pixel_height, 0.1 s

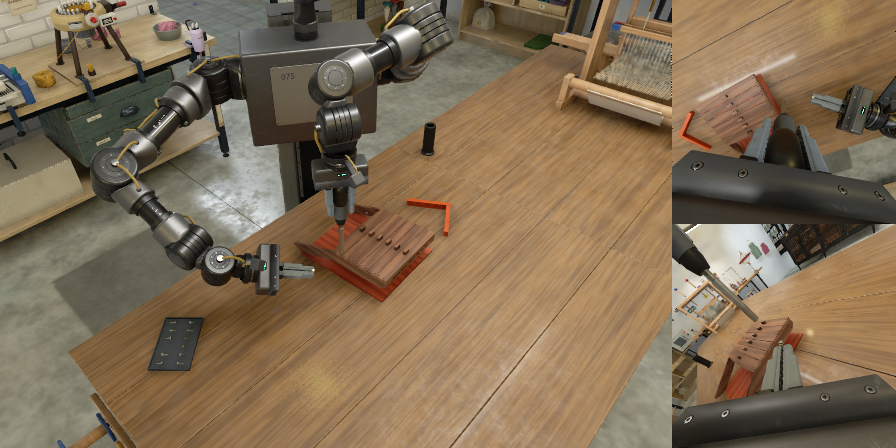R -89 878 824, 95 28 15, 3 41 -91, 2. L -9 710 855, -1 100 1, -99 0 -17, 35. Base. Camera 1008, -2 66 75, 100 3 0

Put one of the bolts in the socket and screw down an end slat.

R322267132470492479498 L340207299500500500490 B500500500
